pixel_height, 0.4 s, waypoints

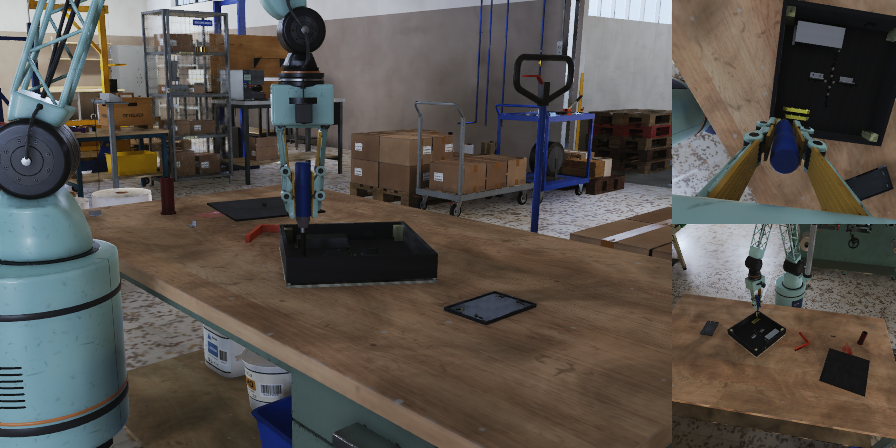R -66 258 1324, 0 100 1, 99 0 12, 31. Base. Camera 419, 0 22 98, 100 0 0

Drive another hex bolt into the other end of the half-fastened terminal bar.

R302205159499500500469 B500500500
